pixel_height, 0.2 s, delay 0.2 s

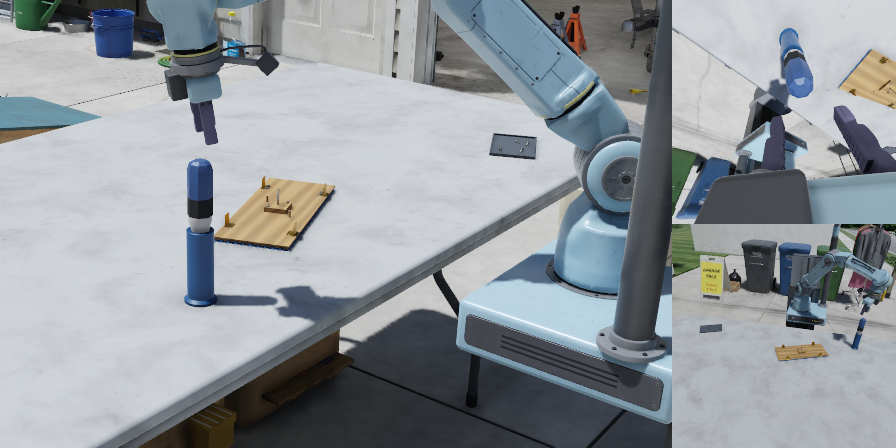R -154 422 1369, 15 99 6, -34 0 94, 50. Base. Camera 680, 1 37 93, 100 -4 0

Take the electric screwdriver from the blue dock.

R207141247499500499500 B500500500
